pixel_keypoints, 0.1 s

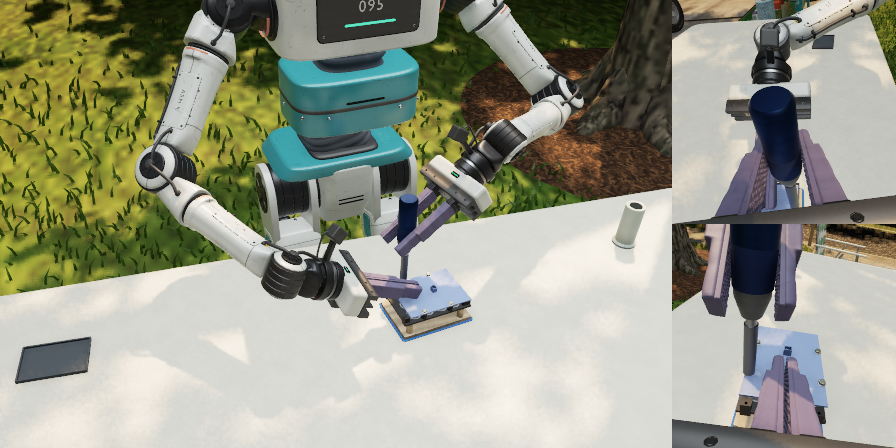R 136 117 1124, 84 14 52, 38 54 -75, 2. L 104 31 1089, -74 68 -3, -51 -52 69, 33. Base. Camera 831, 0 -80 -60

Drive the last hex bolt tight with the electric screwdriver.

R520590503569593505577608502 L609461504551520501565540508
